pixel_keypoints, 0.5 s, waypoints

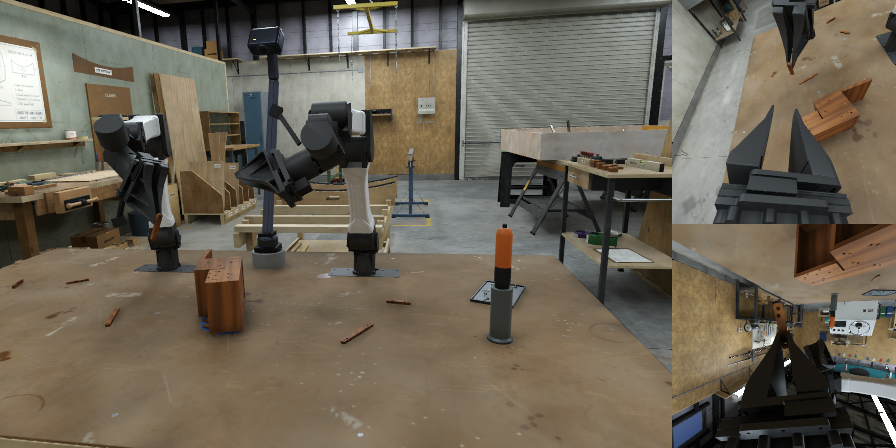R -374 -10 974, 70 57 -42, 50 2 86, 10. L -182 -94 931, -88 45 10, 26 30 92, 26. Camera 419, -3 -98 -21

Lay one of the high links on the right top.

R311425461350451470356454463 L460385500
